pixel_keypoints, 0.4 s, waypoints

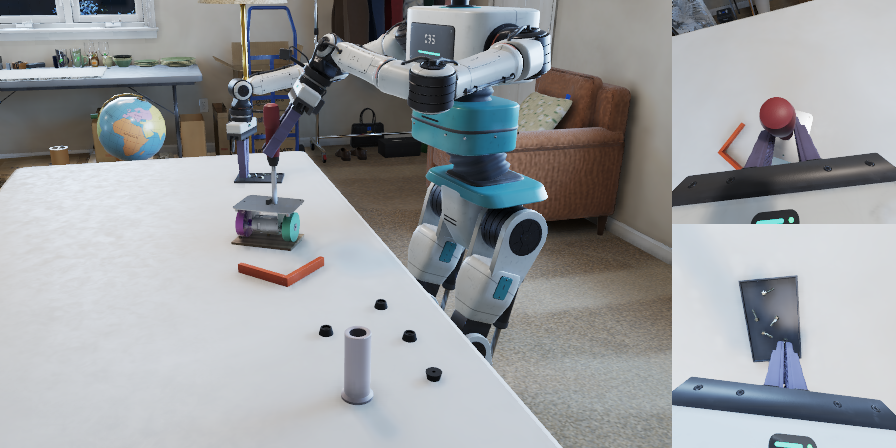R -286 -158 2022, 0 94 34, -25 33 -91, 3. L -150 -170 1471, -56 80 21, -14 -34 93, 30. Base. Camera 572, 0 -94 -34

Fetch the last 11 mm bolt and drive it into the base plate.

R405356480411415474405416469 L462307496433371492434376498 B500500500
